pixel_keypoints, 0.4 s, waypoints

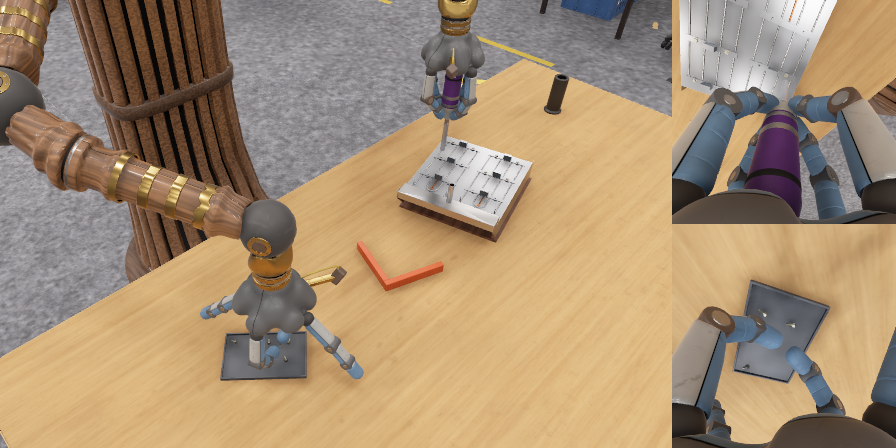R -99 214 1002, -1 74 68, -41 61 -67, 13, tips 0 -16 163, 145 0 158, 0 16 163, -146 0 158. L 248 -256 1286, 4 76 65, -82 40 -41, 19, tips 0 20 177, 21 0 178, 1 -19 177, -17 0 178. Base. Camera 1630, 0 -74 -68

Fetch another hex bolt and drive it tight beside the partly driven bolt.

R438615500447671500438692500t500500500i500500500m500500500r500500500 L614249500606328501614322497t503483490i467502477m503524484r517497490 B500500499
